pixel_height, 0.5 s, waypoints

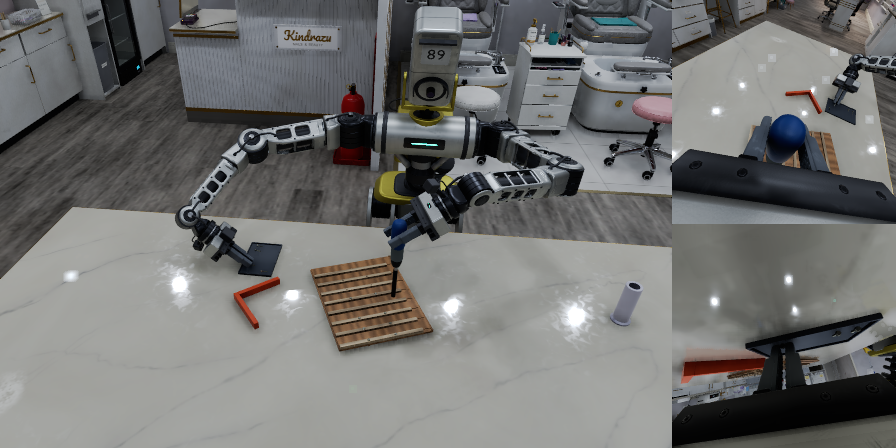R -250 921 1154, 75 65 -12, 16 0 99, 6. L 129 675 935, -84 52 -12, -15 -1 99, 34. Base. Camera 940, 0 57 82, 100 0 0

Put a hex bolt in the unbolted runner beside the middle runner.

R254253052488494514494 L391235266500500500466 B500500500
